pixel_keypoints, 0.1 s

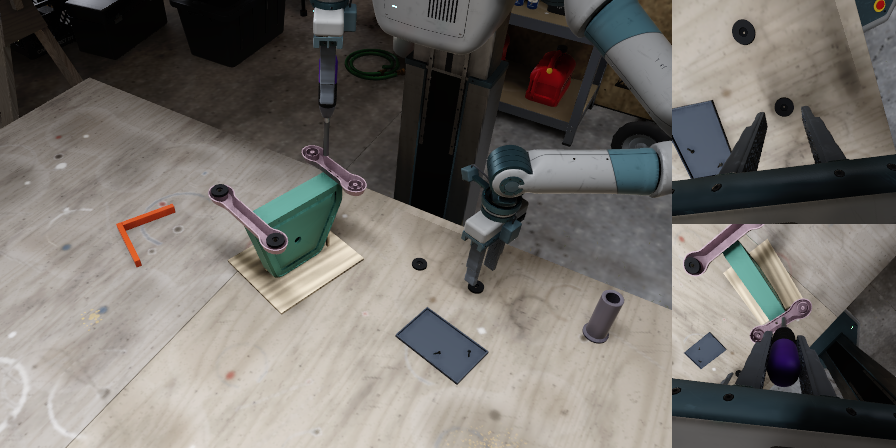R -16 -241 1108, -3 71 70, 1 -70 71, 33. L 289 92 1223, -2 70 71, 75 -46 47, 50. Base. Camera 976, 0 -72 -70

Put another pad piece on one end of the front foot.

R486208504486310507487291500 L656511508656561506634588507 B500500500
